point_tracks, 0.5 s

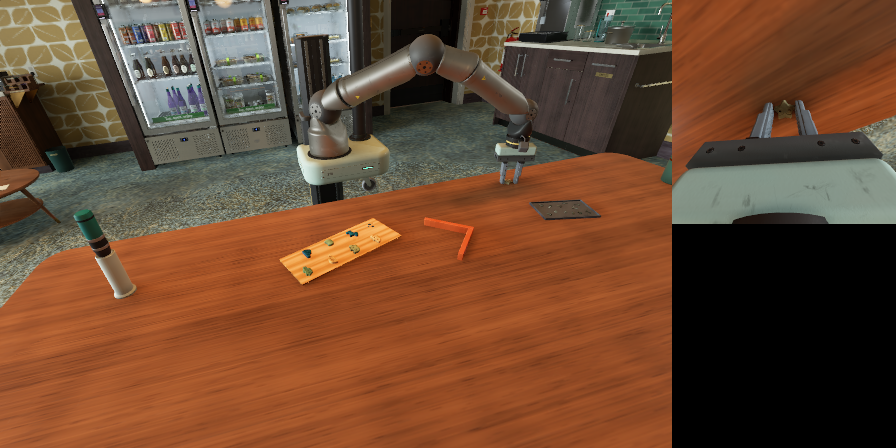R 587 -151 1125, 8 85 53, -98 -2 18, 31. Base. Camera 522, -8 -85 -53
0: (515.5, 144.1, 1.062)
1: (516.2, 178.5, 1.121)
2: (500.0, 178.5, 1.130)
base: (0.000, 0.000, 0.000)

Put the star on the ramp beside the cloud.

0: (516.0, 141.7, 1.058)
1: (516.0, 176.3, 1.117)
2: (501.2, 176.4, 1.125)
